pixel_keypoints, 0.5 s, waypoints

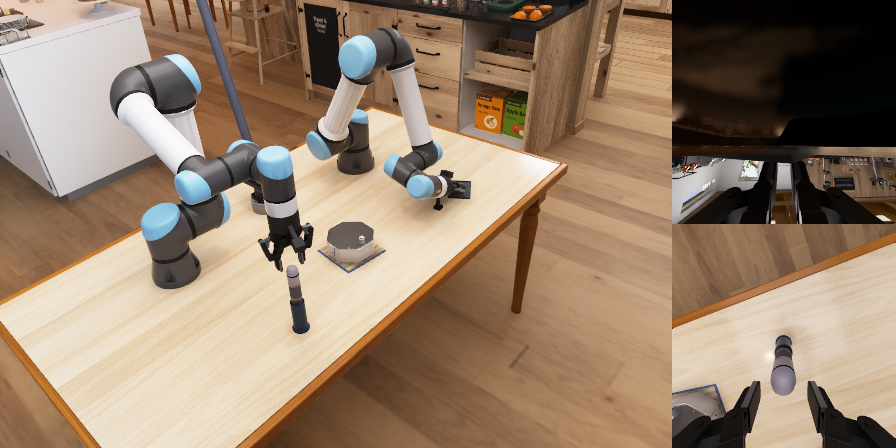R -114 88 1375, 8 82 57, -89 31 -32, 50. L 429 -137 1987, 59 -8 80, -78 -31 55, 14. Camera 1093, -8 -81 -58

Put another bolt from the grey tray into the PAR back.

R447492500 L603444502614441502622445502
